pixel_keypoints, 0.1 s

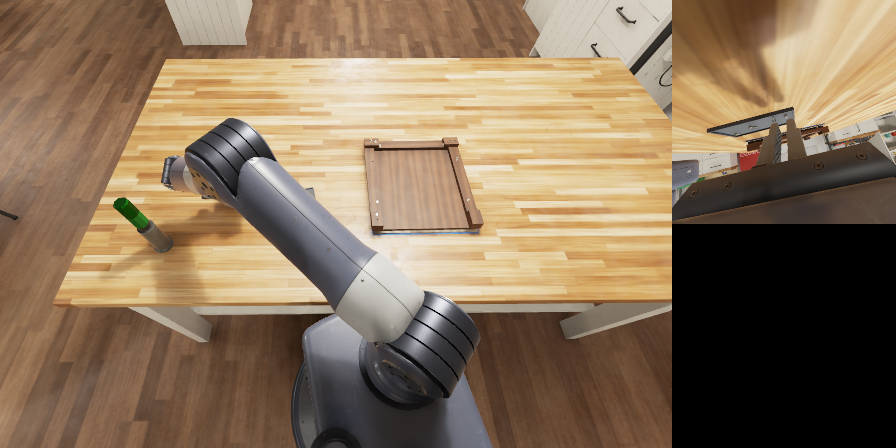R -181 -83 843, 75 13 64, -28 -82 49, 11. Base. Camera 1480, 0 -51 -86

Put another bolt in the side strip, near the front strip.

R391439502 B500500500
